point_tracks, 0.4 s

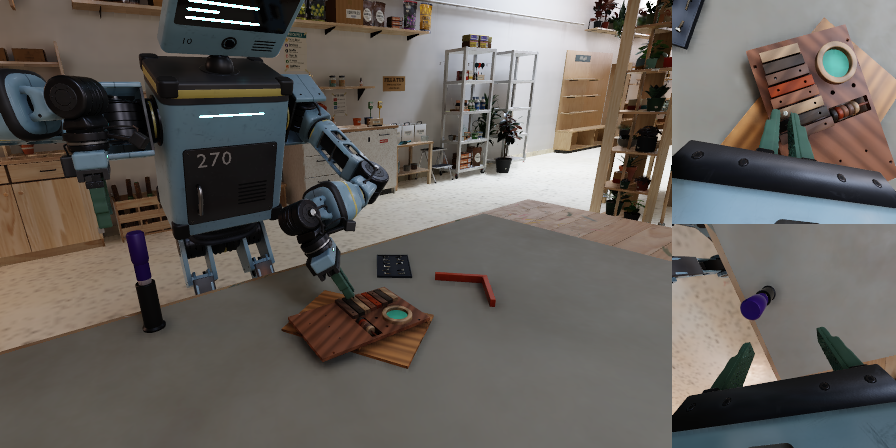R -433 -17 705, 3 95 32, 49 26 -83, 85. L 29 156 876, 52 81 26, -3 32 -95, 12. Base. Camera 472, -3 -95 -31
0: (88.9, 149.0, 0.667)
1: (104.7, 207.3, 0.749)
2: (103.4, 220.9, 0.662)
10: (319.8, 248.8, 0.845)
11: (347.3, 293.3, 0.861)
12: (347.3, 286.6, 0.891)
base: (0.000, 0.000, 0.000)

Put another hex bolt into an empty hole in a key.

0: (89.0, 149.0, 0.668)
1: (104.7, 207.4, 0.749)
2: (103.5, 220.9, 0.662)
10: (328.3, 235.6, 0.851)
11: (351.6, 282.3, 0.866)
12: (351.4, 275.2, 0.900)
